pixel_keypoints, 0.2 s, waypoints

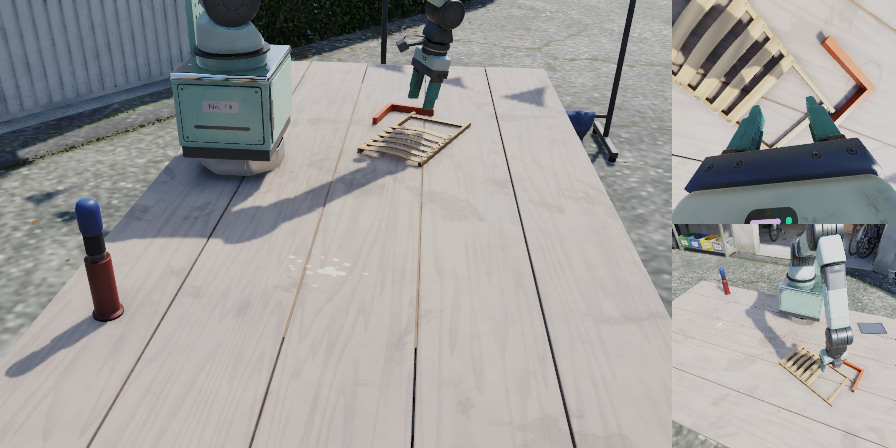R 216 -316 1708, -19 84 51, -44 -53 72, 60. Camera 634, 0 -88 -48

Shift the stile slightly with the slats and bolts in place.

R581238514585313515562299510
